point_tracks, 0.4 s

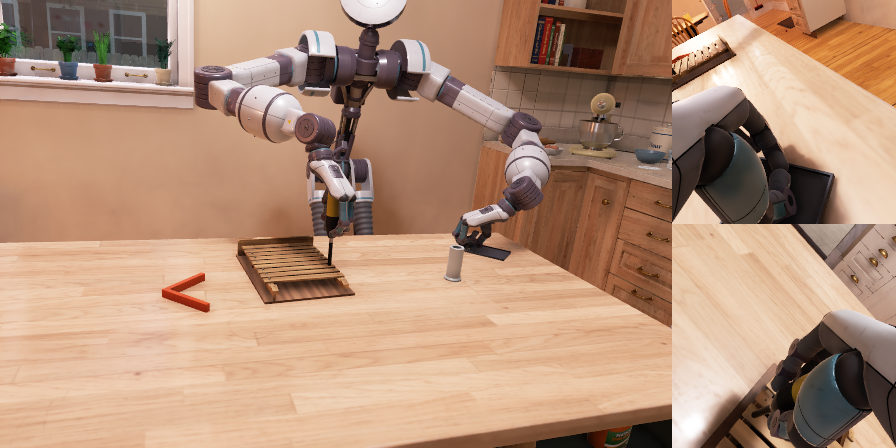R -10 8 1361, -18 92 34, 57 38 -73, 21, tips 22 39 152, 34 79 154, 9 81 154. L 426 77 1725, -21 88 42, 97 12 22, 0, tips 24 -50 133, 28 -66 135, 9 -55 85. Base. Camera 539, 8 -95 -29
0: (339.9, 182.0, 1.320)
1: (326.8, 223.2, 1.376)
2: (335.8, 229.3, 1.346)
3: (0.022, 0.039, 0.152)
4: (0.034, 0.079, 0.154)
5: (0.009, 0.081, 0.154)
10: (477.5, 213.8, 1.674)
11: (468.5, 246.9, 1.727)
12: (462.9, 246.2, 1.723)
13: (0.024, -0.050, 0.133)
14: (0.028, -0.066, 0.135)
15: (0.009, -0.055, 0.085)
base: (0.000, 0.000, 0.000)

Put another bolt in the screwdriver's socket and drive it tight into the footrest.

0: (340.1, 181.2, 1.320)
1: (328.7, 223.6, 1.370)
2: (334.4, 227.4, 1.351)
3: (0.024, 0.062, 0.144)
4: (0.032, 0.072, 0.152)
5: (0.009, 0.068, 0.148)
10: (478.3, 210.2, 1.672)
11: (469.4, 243.4, 1.725)
12: (463.8, 242.8, 1.720)
13: (0.025, -0.053, 0.131)
14: (0.029, -0.063, 0.134)
15: (0.009, -0.055, 0.079)
